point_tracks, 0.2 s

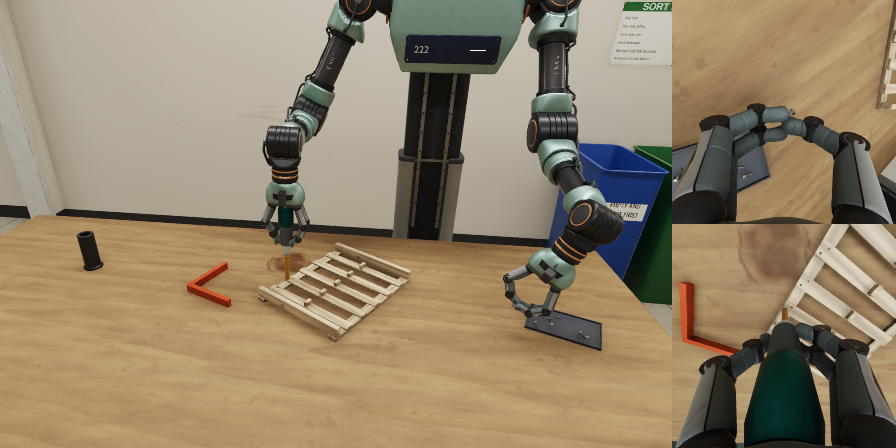R -121 35 1029, -4 91 41, 100 7 -6, 21, tips 0 -20 145, 12 20 146, -12 16 145. L 385 179 914, -46 78 43, -67 -62 41, 0, tips 0 6 128, 12 -3 129, -12 -3 130. Base. Camera 605, 1 -90 -43
0: (284.2, 190.5, 0.980)
1: (276.4, 236.8, 1.030)
2: (293.2, 238.0, 1.028)
3: (0.000, -0.020, 0.145)
4: (0.012, 0.020, 0.146)
5: (-0.012, 0.016, 0.145)
10: (553.3, 265.3, 0.862)
11: (511.3, 303.3, 0.918)
12: (519.1, 309.9, 0.910)
13: (0.000, 0.006, 0.128)
14: (0.012, -0.003, 0.129)
15: (-0.012, -0.003, 0.130)
base: (0.000, 0.000, 0.000)

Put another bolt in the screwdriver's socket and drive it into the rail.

0: (284.3, 192.6, 0.983)
1: (279.8, 238.9, 1.034)
2: (290.4, 239.6, 1.032)
3: (0.000, 0.002, 0.135)
4: (0.012, 0.001, 0.139)
5: (-0.012, 0.002, 0.140)
10: (537.9, 267.1, 0.860)
11: (490.5, 300.4, 0.914)
12: (497.3, 307.9, 0.906)
13: (0.000, 0.005, 0.127)
15: (-0.012, -0.002, 0.128)
